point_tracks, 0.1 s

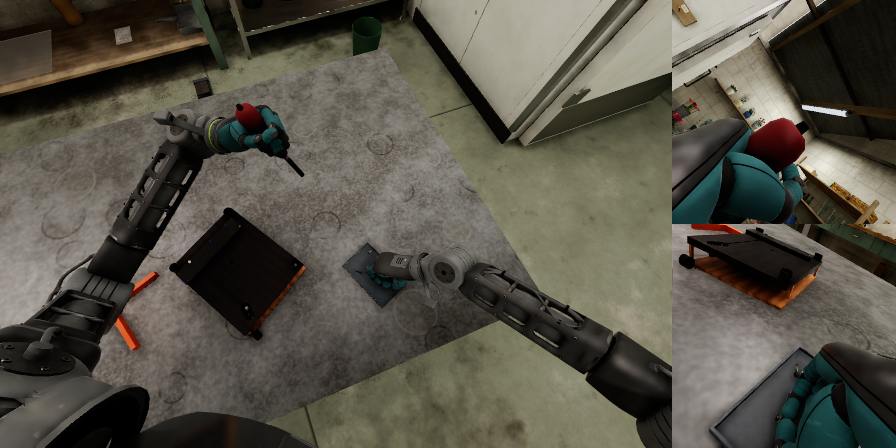R 118 155 734, -9 56 82, -86 -46 22, 0, tips 18 39 105, 19 55 106, 7 44 68, -10 41 60. L -91 -110 435, 56 69 -46, -75 66 8, 0, tips 35 -62 103, 20 -36 70, 6 -35 70, -9 -31 64. Base. Camera 737, 0 -36 -93
0: (392.0, 261.8, 0.635)
1: (383.6, 284.5, 0.731)
2: (376.8, 280.6, 0.736)
3: (0.018, 0.039, 0.105)
4: (0.019, 0.055, 0.106)
5: (0.007, 0.044, 0.068)
6: (-0.010, 0.041, 0.060)
10: (244.1, 111.9, 0.490)
11: (271.3, 155.9, 0.436)
12: (280.8, 147.2, 0.434)
13: (0.035, -0.062, 0.103)
14: (0.020, -0.036, 0.070)
15: (0.006, -0.035, 0.070)
16: (-0.009, -0.031, 0.064)
base: (0.000, 0.000, 0.000)

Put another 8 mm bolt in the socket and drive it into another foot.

0: (391.9, 262.2, 0.636)
1: (383.7, 285.0, 0.732)
2: (376.7, 280.9, 0.737)
3: (0.018, 0.040, 0.105)
5: (0.007, 0.044, 0.067)
10: (243.8, 111.4, 0.489)
11: (271.2, 155.8, 0.435)
12: (280.7, 147.1, 0.434)
13: (0.035, -0.064, 0.103)
14: (0.022, -0.046, 0.056)
15: (0.006, -0.044, 0.058)
16: (-0.010, -0.042, 0.054)
